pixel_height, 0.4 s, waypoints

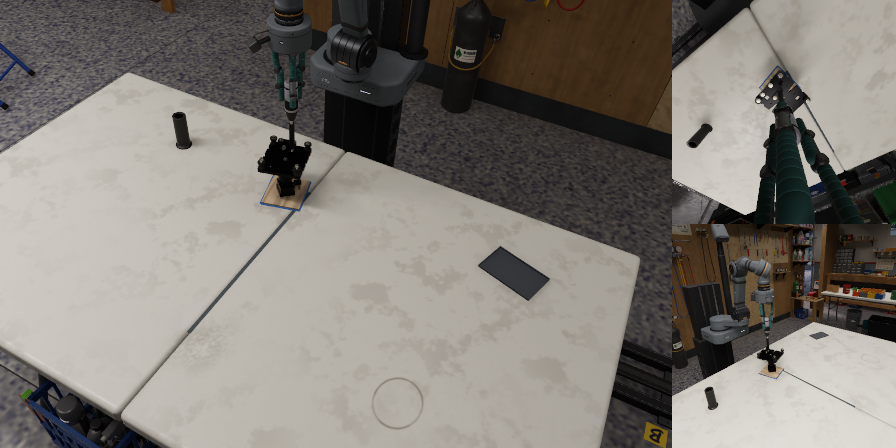R -78 798 1232, 1 100 0, 95 -1 -31, 32. Base. Camera 1098, 3 71 71, 100 -4 0

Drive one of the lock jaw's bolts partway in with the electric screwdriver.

R293093308500500500468 B500500500
